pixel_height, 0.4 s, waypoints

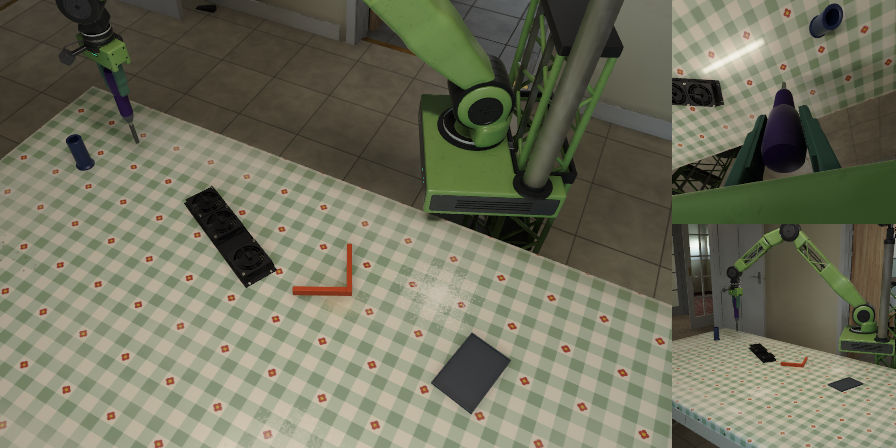R -513 847 1083, -1 100 1, -81 -1 59, 37. Base. Camera 1084, 0 78 63, 100 0 0

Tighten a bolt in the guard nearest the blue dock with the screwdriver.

R118089239500500500490 B470514500
